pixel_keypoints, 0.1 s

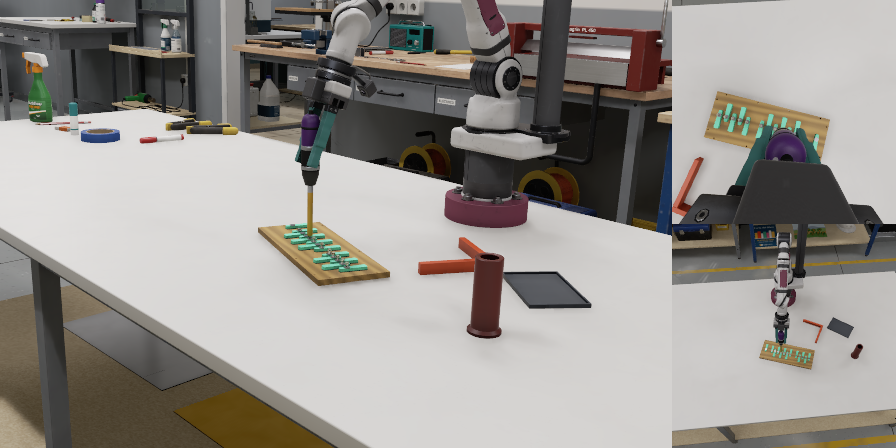R -49 -114 1442, -31 95 8, -53 -24 81, 32. Camera 1213, 2 -96 -27

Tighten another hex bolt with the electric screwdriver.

R492306500477408502464401498
